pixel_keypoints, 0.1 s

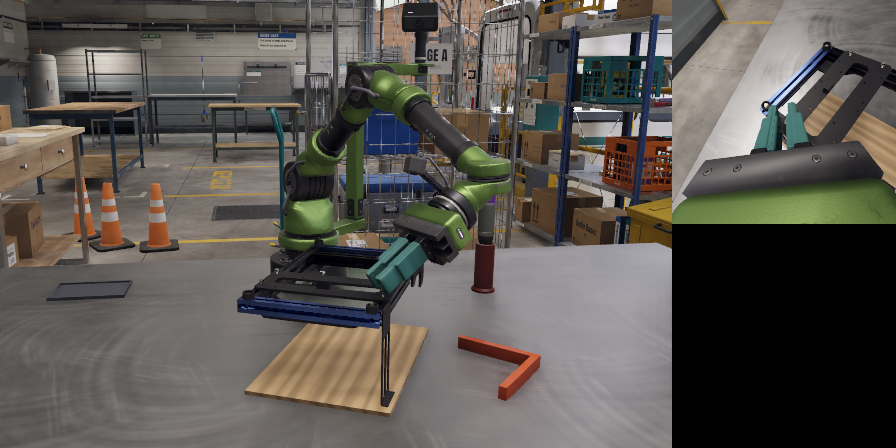R 62 72 851, -71 64 -29, -52 -19 83, 13. Camera 431, 0 -97 -22

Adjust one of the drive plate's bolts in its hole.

R605496501
